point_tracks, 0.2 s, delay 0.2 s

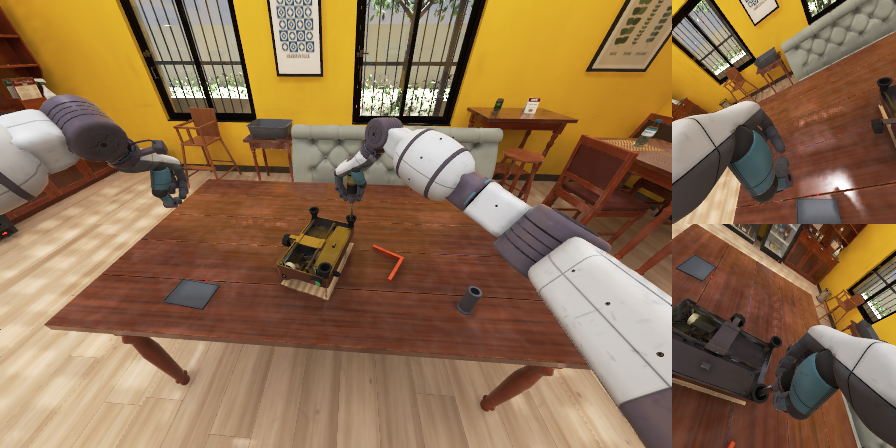R 55 -103 813, 13 75 64, -86 -23 45, 22, tips 22 31 152, 34 74 153, 8 74 154. L -429 -62 617, 0 79 62, 17 61 -78, 1, tips 24 -43 133, 27 -74 135, 9 -55 93. Base. Head 0 38. Camera 666, 0 -79 -62
0: (346.9, 164.1, 0.736)
1: (355.3, 195.7, 0.804)
2: (345.0, 193.6, 0.823)
3: (0.022, 0.031, 0.152)
4: (0.034, 0.074, 0.153)
5: (0.008, 0.074, 0.154)
10: (157.9, 158.5, 0.543)
11: (177.8, 202.6, 0.609)
12: (180.6, 198.5, 0.625)
13: (0.024, -0.043, 0.133)
14: (0.027, -0.074, 0.135)
15: (0.009, -0.055, 0.093)
base: (0.000, 0.000, 0.000)
head: (0.000, 0.664)

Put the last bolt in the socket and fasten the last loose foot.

0: (348.1, 164.6, 0.734)
1: (354.0, 195.8, 0.806)
2: (347.3, 194.4, 0.818)
3: (0.025, 0.052, 0.146)
4: (0.031, 0.061, 0.149)
5: (0.008, 0.068, 0.151)
10: (157.7, 158.5, 0.542)
11: (177.6, 202.6, 0.608)
12: (180.4, 198.5, 0.625)
15: (0.009, -0.055, 0.092)
head: (-0.002, 0.666)
